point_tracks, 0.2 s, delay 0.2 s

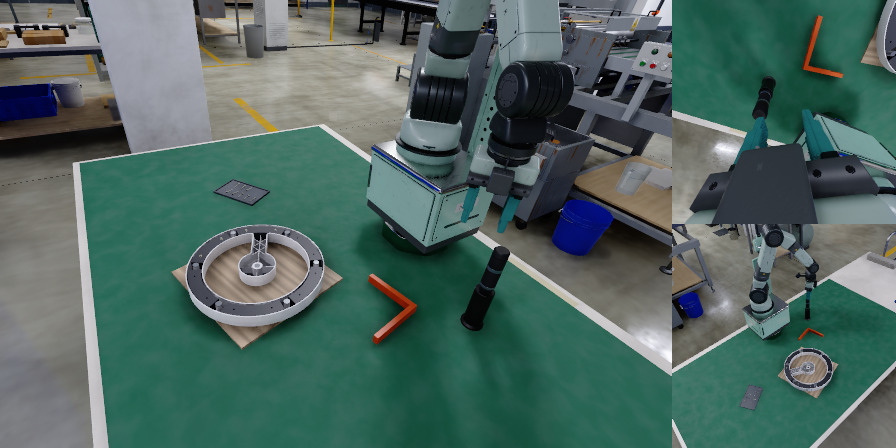R 260 -10 640, -4 78 63, -91 -29 29, 51. Camera 616, 6 -81 -58
0: (506.2, 156.4, 0.564)
1: (504.4, 223.1, 0.629)
2: (462.6, 211.7, 0.650)

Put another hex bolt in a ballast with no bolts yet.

0: (437.5, 163.9, 0.580)
1: (444.1, 223.2, 0.655)
2: (406.5, 212.2, 0.676)
